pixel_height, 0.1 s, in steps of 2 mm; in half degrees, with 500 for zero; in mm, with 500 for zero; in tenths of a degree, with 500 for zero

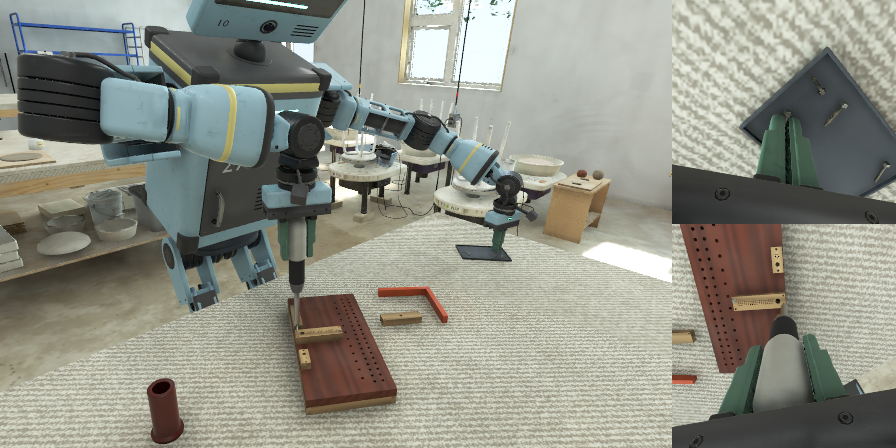R -59 319 668, 0 100 0, -93 0 -36, 35. L 526 528 1176, 0 100 0, -85 0 -52, 2. Base. Camera 1303, 1 37 93, 100 -4 0

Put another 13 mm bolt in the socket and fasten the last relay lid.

R296250492500500500466 L495246388500500500498
